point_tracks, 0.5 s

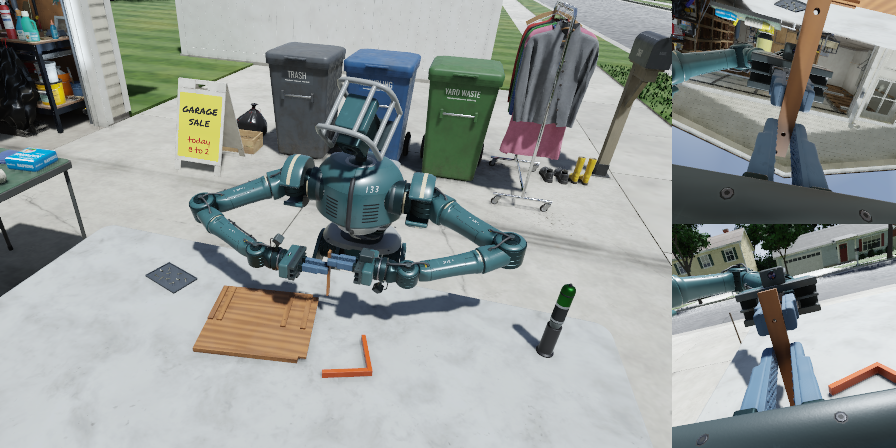R -31 125 1257, 96 17 -21, -27 48 -83, 15. L -9 101 1235, -96 -17 21, -27 48 -83, 14. Base. Camera 930, 4 -86 -51
0: (284.4, 259.2, 1.282)
1: (325.8, 263.7, 1.271)
2: (322.3, 270.5, 1.242)
10: (374.0, 267.2, 1.210)
11: (330.1, 262.5, 1.221)
12: (333.5, 255.7, 1.250)
base: (0.000, 0.000, 0.000)

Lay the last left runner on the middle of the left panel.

0: (284.4, 259.2, 1.282)
1: (325.0, 265.0, 1.265)
2: (323.0, 269.1, 1.248)
10: (374.0, 267.2, 1.210)
11: (329.1, 264.5, 1.213)
12: (334.4, 253.8, 1.258)
